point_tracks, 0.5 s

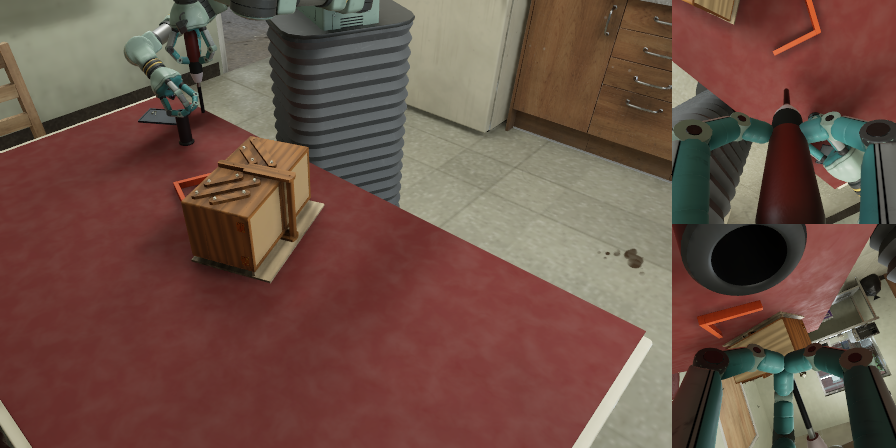R -415 -322 1561, 65 75 -9, 71 -65 -29, 0, tips 0 -7 132, 7 4 132, -7 3 132. L -357 -414 1397, 1 80 60, -85 32 -42, 25, tips 0 22 132, 18 -9 131, -17 -8 131. Base. Camera 835, -1 -79 -61
0: (163.3, 79.7, 1.571)
1: (187.3, 112.8, 1.564)
2: (191.7, 107.9, 1.558)
3: (0.000, -0.007, 0.132)
4: (0.007, 0.004, 0.132)
5: (-0.007, 0.003, 0.132)
10: (187.3, 12.6, 1.325)
11: (187.0, 62.8, 1.387)
12: (203.8, 59.3, 1.406)
13: (0.000, 0.022, 0.132)
14: (0.018, -0.009, 0.131)
15: (-0.017, -0.008, 0.131)
base: (0.000, 0.000, 0.000)

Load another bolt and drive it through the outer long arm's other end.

0: (171.7, 92.6, 1.550)
1: (197.5, 120.5, 1.521)
2: (199.3, 114.6, 1.509)
3: (0.000, -0.004, 0.130)
4: (0.003, 0.002, 0.130)
5: (-0.003, 0.002, 0.129)
10: (187.3, 12.1, 1.325)
11: (189.7, 61.9, 1.390)
12: (201.1, 59.5, 1.402)
13: (0.000, 0.008, 0.121)
14: (-0.001, 0.004, 0.115)
15: (-0.001, 0.000, 0.120)
